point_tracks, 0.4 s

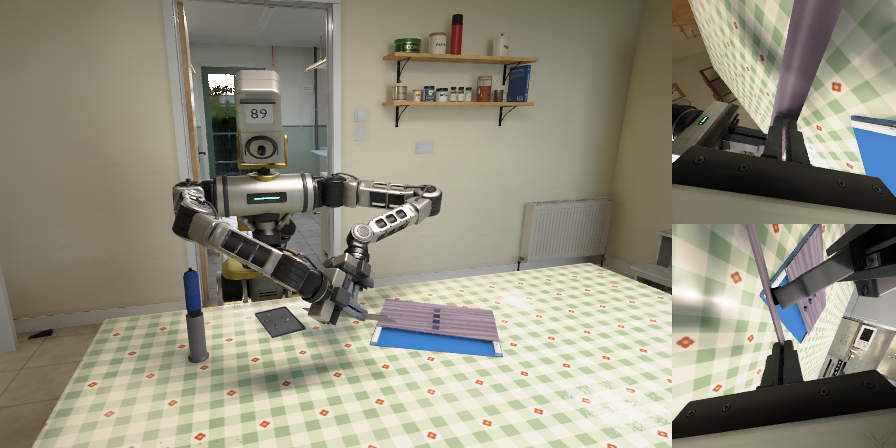R 55 204 926, 70 51 50, 34 -85 40, 3. L 29 201 989, -17 79 -59, 70 52 50, 7. Base. Camera 554, 0 -97 -25
0: (321.4, 290.5, 0.866)
1: (357.8, 317.9, 0.922)
2: (361.0, 308.2, 0.931)
10: (354.1, 263.8, 1.060)
11: (350.9, 308.2, 0.996)
12: (343.4, 303.6, 0.982)
base: (0.000, 0.000, 0.000)

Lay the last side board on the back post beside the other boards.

0: (321.4, 290.5, 0.866)
1: (356.5, 321.7, 0.918)
2: (362.2, 304.5, 0.935)
10: (354.1, 263.7, 1.060)
11: (349.9, 307.5, 0.994)
12: (344.3, 304.1, 0.984)
